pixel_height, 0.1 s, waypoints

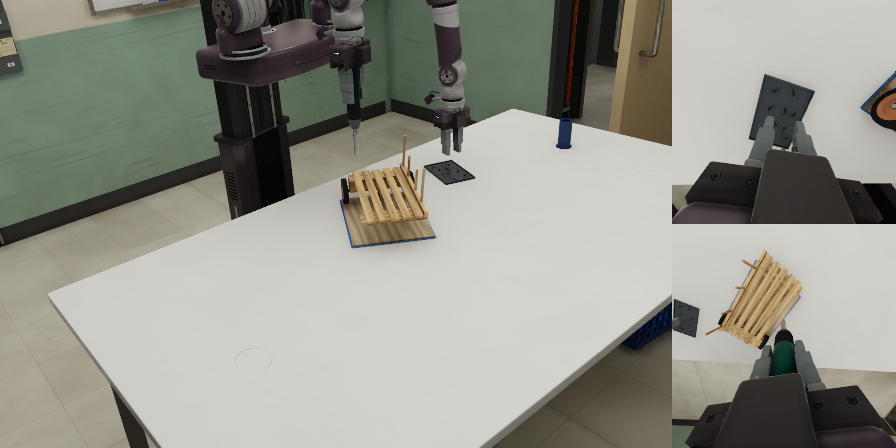R 6 433 1439, 0 100 0, -59 0 -81, 31. L 282 707 1749, 0 100 0, -90 0 -44, 28. Base. Camera 794, -4 47 88, 100 8 0

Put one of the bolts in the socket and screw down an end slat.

R352094362499500501490 L451164039499500500494 B500499499
